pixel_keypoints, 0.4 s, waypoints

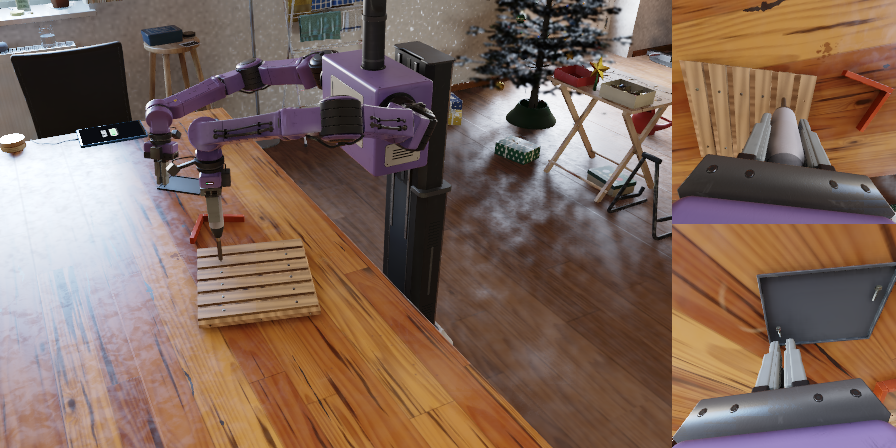R -549 -139 2074, -3 94 33, 99 9 -15, 9. L -301 -28 1622, -1 85 52, -11 -52 85, 37. Base. Camera 987, 0 -86 -52

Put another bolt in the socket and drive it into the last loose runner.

R326380504323434504334436503 L374420502379477499379491504 B500500500
